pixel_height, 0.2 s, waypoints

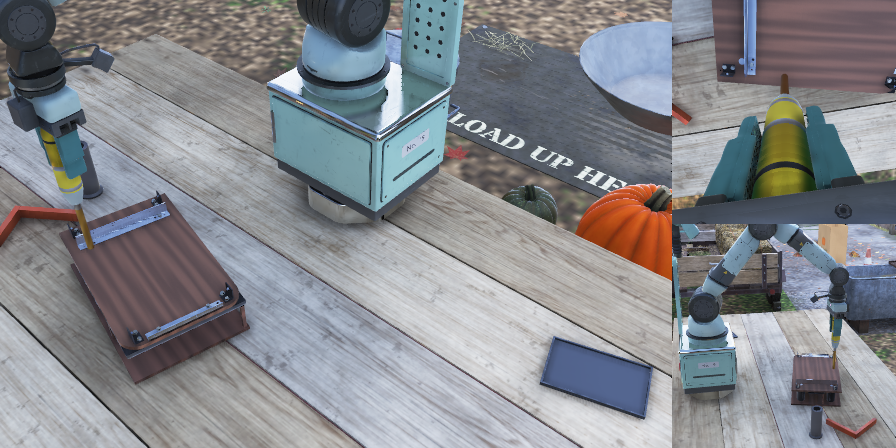R -392 594 823, 0 100 0, 75 0 -66, 36. Camera 871, -1 66 75, 100 1 0

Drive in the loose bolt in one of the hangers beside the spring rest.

R076177276499500499466
